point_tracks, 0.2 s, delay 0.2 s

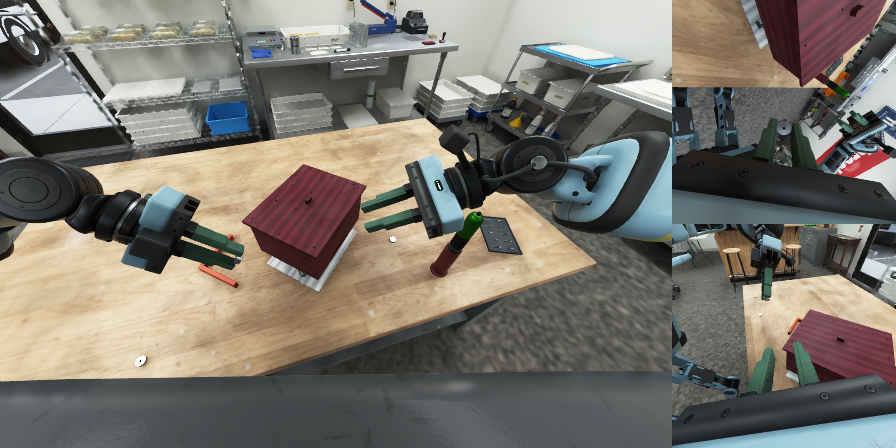R 57 -13 365, -90 29 33, -11 -87 47, 27. L -167 50 357, 77 42 48, 60 -75 -29, 19. Base. Camera 1346, 0 -64 -77
0: (448.4, 189.9, 0.326)
1: (372.8, 227.9, 0.354)
2: (367.4, 203.2, 0.376)
10: (141.3, 222.6, 0.300)
11: (236.1, 245.7, 0.351)
12: (224.8, 263.2, 0.363)
base: (0.000, 0.000, 0.000)

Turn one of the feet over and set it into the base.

0: (448.8, 189.3, 0.324)
1: (373.0, 227.4, 0.353)
2: (367.6, 202.7, 0.375)
10: (181.0, 210.2, 0.314)
11: (267.9, 229.2, 0.358)
12: (263.8, 241.1, 0.357)
